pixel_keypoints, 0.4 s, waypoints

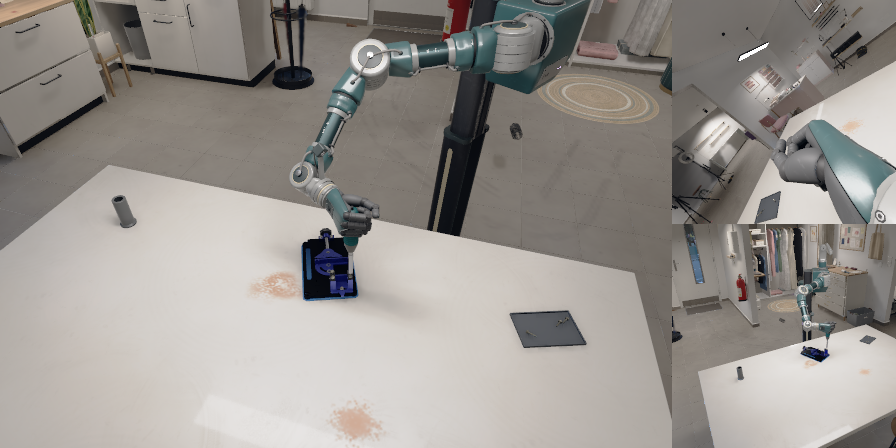R 102 -11 945, 97 21 -9, -21 63 -75, 0, tips 35 65 102, 20 40 66, 5 36 69, -9 30 66, -20 29 65. Base. Camera 886, 0 -75 -66

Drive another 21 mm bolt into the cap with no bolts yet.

R492476502546489502545497502t500500500i500506492m500507488r499513487l499510483 B500500500
